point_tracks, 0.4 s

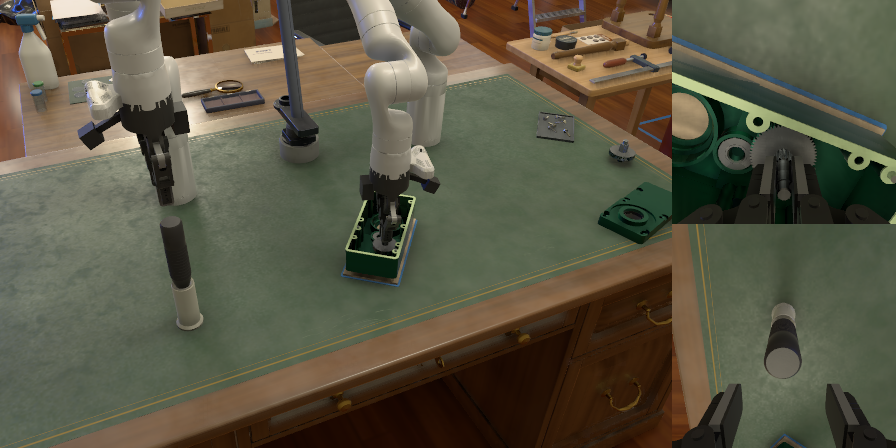R -267 -64 960, 0 80 60, -40 -55 73, 54. L 99 9 1242, 0 80 60, 13 60 -79, 10. Camera 829, 0 -80 -60
0: (146.0, 110.0, 0.888)
1: (164.8, 193.9, 0.933)
2: (155.1, 169.5, 0.987)
10: (388.4, 176.1, 1.170)
11: (386.6, 232.0, 1.231)
12: (383.6, 222.9, 1.254)

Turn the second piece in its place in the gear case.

10: (388.4, 176.7, 1.170)
11: (388.9, 234.5, 1.226)
12: (381.8, 221.4, 1.260)
